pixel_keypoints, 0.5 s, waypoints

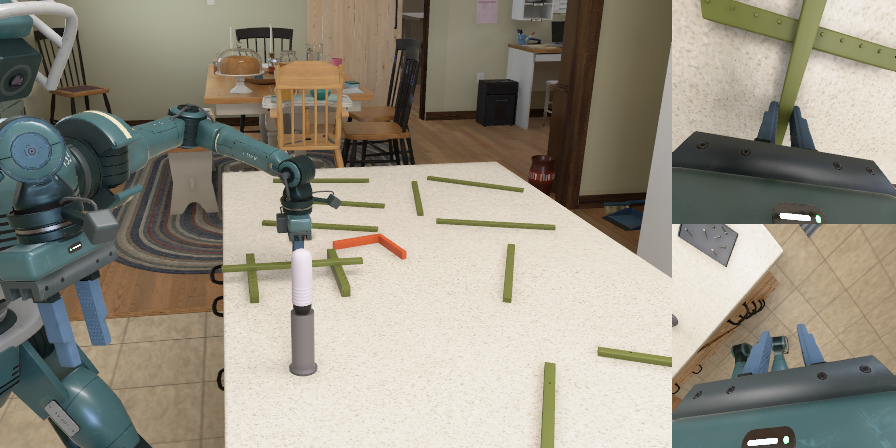R -263 125 708, 16 95 27, -36 31 -88, 36. L -83 86 1492, -1 94 34, 16 34 -93, 17. Base. Camera 622, 0 -94 -34

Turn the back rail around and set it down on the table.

R218515500 L461480500464564494461549506 B500500500
